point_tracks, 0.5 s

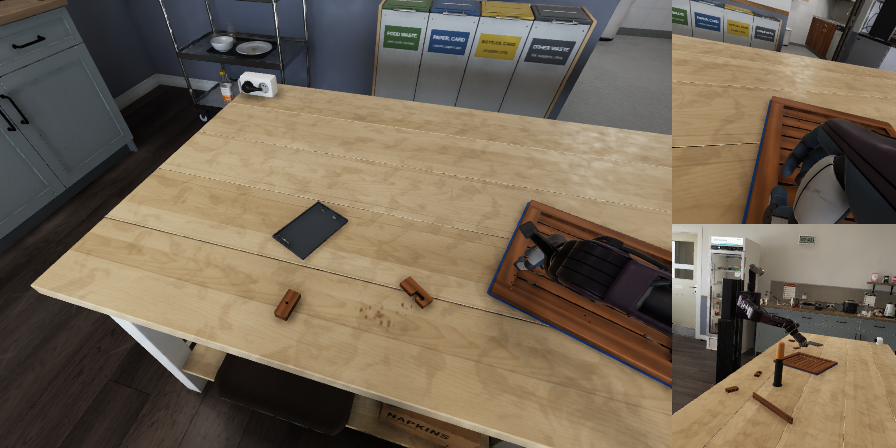R 344 64 595, -25 35 90, 79 -46 40, 5, tips 15 27 91, 15 52 92, 5 36 63, -8 34 55, -18 33 50. Base. Head 16 47. Camera 1304, 0 -68 -73
0: (582.8, 237.6, 0.487)
1: (517.7, 261.1, 0.590)
2: (525.2, 254.4, 0.600)
3: (0.015, 0.027, 0.091)
4: (0.015, 0.052, 0.092)
5: (0.005, 0.036, 0.063)
6: (-0.008, 0.034, 0.055)
7: (-0.018, 0.033, 0.050)
base: (0.000, 0.000, 0.000)
head: (0.286, 0.820)

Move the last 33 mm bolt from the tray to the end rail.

0: (583.3, 237.6, 0.487)
1: (518.2, 261.1, 0.591)
2: (525.6, 254.4, 0.600)
3: (0.014, 0.027, 0.091)
4: (0.015, 0.051, 0.092)
5: (0.005, 0.036, 0.062)
base: (-0.002, 0.019, 0.017)
